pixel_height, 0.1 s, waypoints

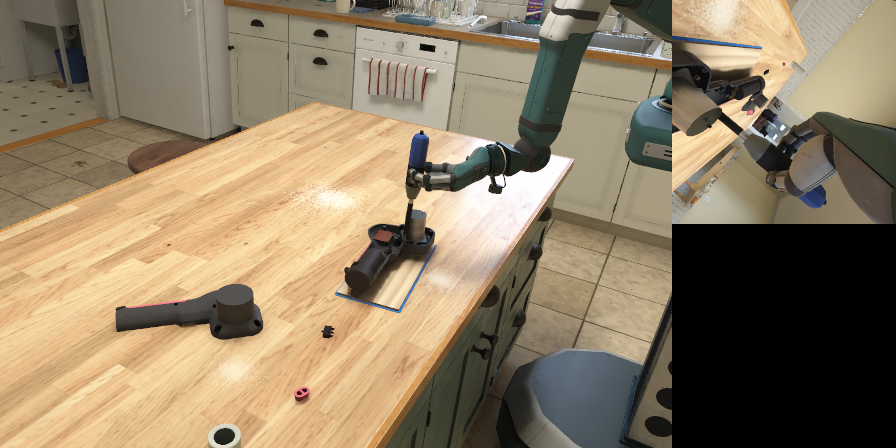R 184 454 1076, -93 8 36, -36 5 -93, 26, tips 15 26 124, 23 67 125, 7 67 125. Base. Camera 653, 2 47 88, 100 -4 0

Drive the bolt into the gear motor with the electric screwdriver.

R417171201501500501485t500529490i498481493m499489496 B500500500
